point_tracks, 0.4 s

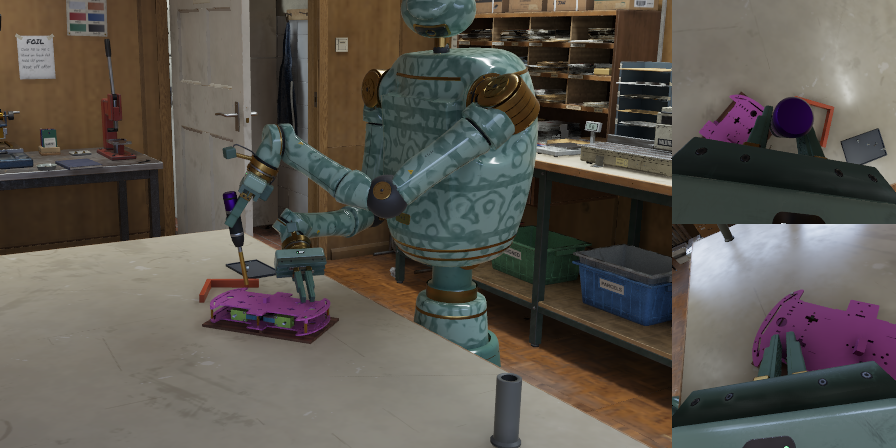R -63 158 1805, 20 72 -66, -97 5 -24, 9. L -238 -11 1864, -53 83 16, -7 -23 97, 32. Base. Camera 626, 1 -97 -23
0: (297.2, 253.8, 1.884)
1: (312.8, 294.1, 1.808)
2: (299.9, 295.0, 1.801)
10: (257.5, 173.7, 1.845)
11: (230.9, 215.7, 1.889)
12: (229.8, 220.8, 1.839)
base: (0.000, 0.000, 0.000)

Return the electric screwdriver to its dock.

0: (297.4, 254.8, 1.885)
1: (313.0, 295.4, 1.810)
2: (299.9, 296.3, 1.803)
10: (257.3, 174.4, 1.845)
11: (230.5, 217.9, 1.873)
12: (230.1, 219.9, 1.854)
